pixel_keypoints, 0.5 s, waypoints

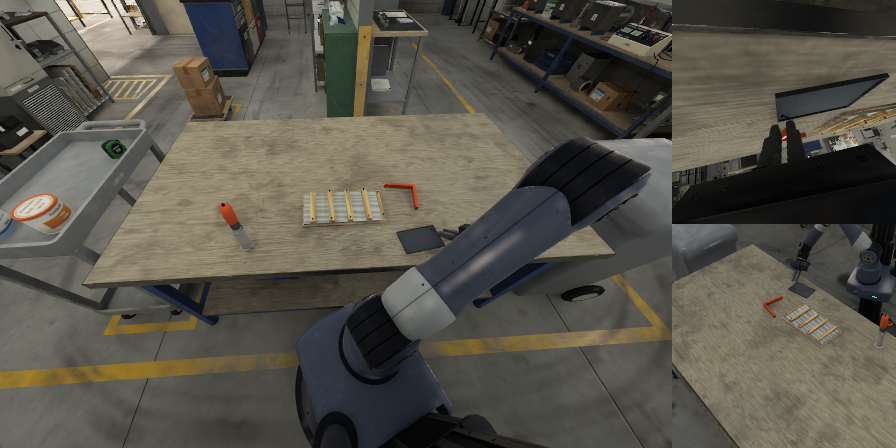R 381 32 787, -33 -16 93, -90 34 -26, 10. Base. Camera 688, 0 -61 -80

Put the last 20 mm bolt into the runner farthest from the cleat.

R633506552601497538595506528 B500500500
